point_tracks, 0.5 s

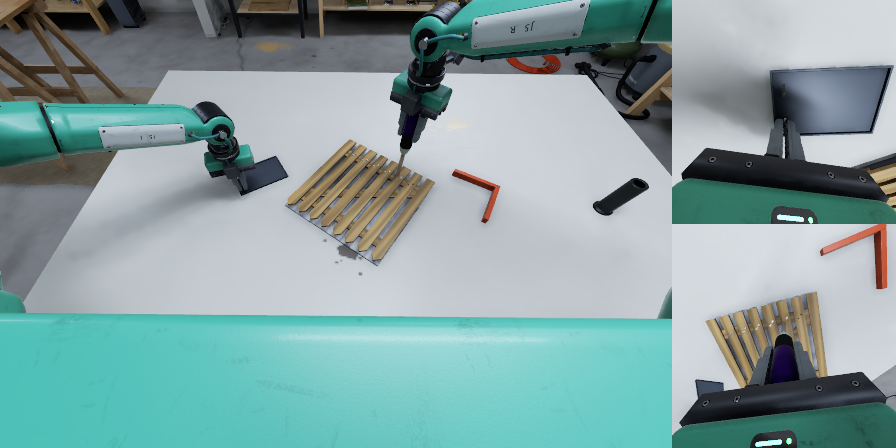R 174 -216 626, 1 52 86, 76 55 -34, 29. L -268 -110 753, 0 52 85, 96 -24 15, 4. Base. Camera 606, 0 -52 -86
0: (422.1, 82.6, 0.523)
1: (399.5, 127.4, 0.634)
2: (417.3, 136.4, 0.618)
10: (226.0, 152.9, 0.651)
11: (245.2, 183.4, 0.755)
12: (236.5, 185.3, 0.752)
base: (0.000, 0.000, 0.000)

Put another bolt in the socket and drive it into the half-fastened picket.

0: (422.1, 82.6, 0.524)
1: (404.6, 130.0, 0.630)
2: (411.8, 133.7, 0.623)
10: (226.0, 148.2, 0.659)
11: (245.4, 178.9, 0.764)
12: (235.9, 180.9, 0.760)
